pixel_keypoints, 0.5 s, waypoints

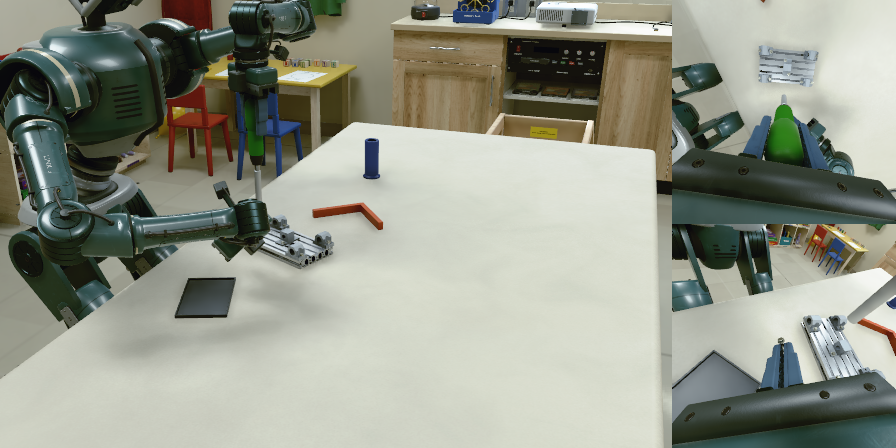R -202 34 1467, -26 19 95, 68 -66 32, 3. L -160 -192 1441, 1 92 39, 62 30 -72, 36. Base. Camera 682, -1 -92 -39

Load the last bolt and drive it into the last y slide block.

R405521511406515516414511511 L416262500424356502412349497
